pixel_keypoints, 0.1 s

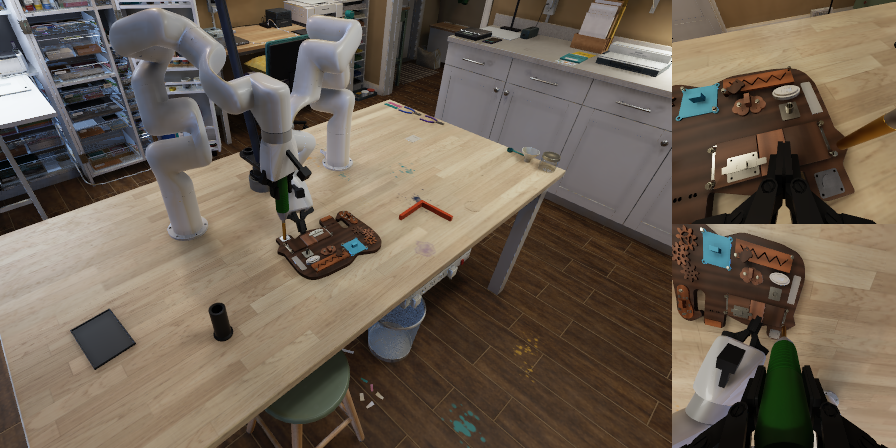R -152 -101 1059, -3 78 63, -65 47 -60, 37. L -108 7 1206, 27 95 -14, -93 22 -30, 0. Camera 826, 2 -78 -63

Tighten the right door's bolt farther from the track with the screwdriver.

R441385501447441491442445512 L455448500461503499469500501
